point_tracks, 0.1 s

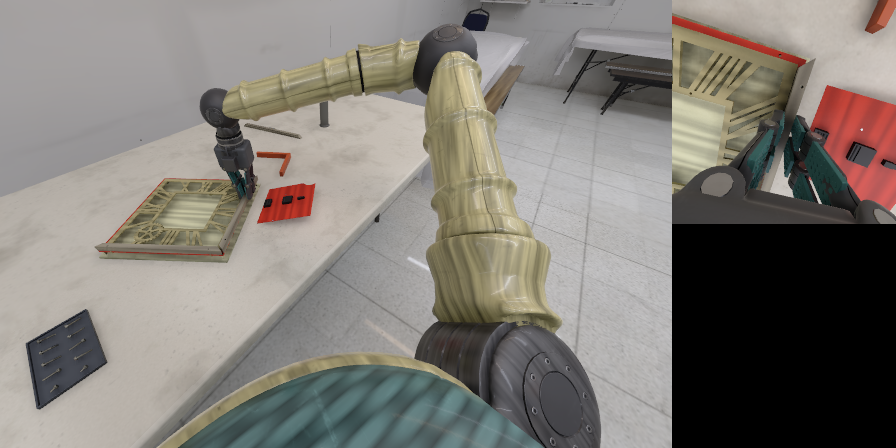R -266 -102 739, 0 71 71, 100 3 -3, 12. Base. Head -37 45. Camera 1262, 0 -71 -71
0: (233.7, 151.9, 0.654)
1: (240.1, 188.5, 0.739)
2: (250.7, 188.8, 0.738)
base: (0.000, 0.000, 0.000)
head: (-0.639, 0.784)

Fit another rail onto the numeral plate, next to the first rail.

0: (233.0, 152.6, 0.656)
1: (241.4, 189.1, 0.741)
2: (248.0, 189.3, 0.740)
